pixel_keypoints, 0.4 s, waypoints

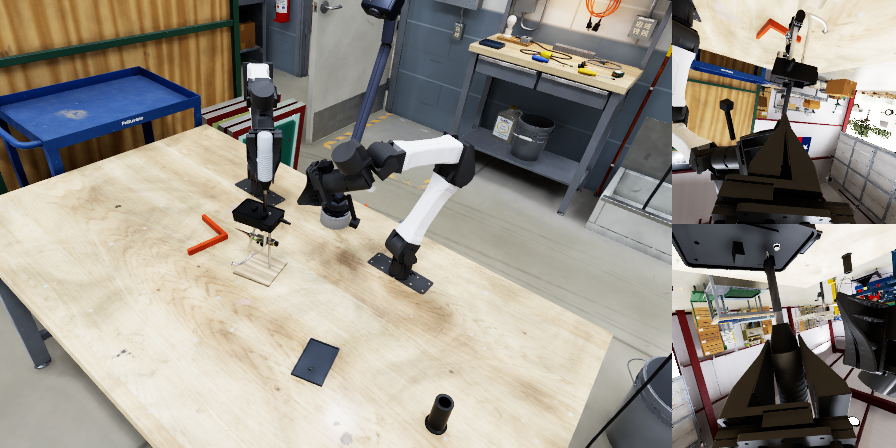R -177 -113 1151, 12 88 -45, 98 -3 19, 36. L -86 -55 1162, -90 9 43, -32 54 -77, 0. Camera 921, 9 -80 -60

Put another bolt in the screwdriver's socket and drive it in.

R426376501419434503438433501
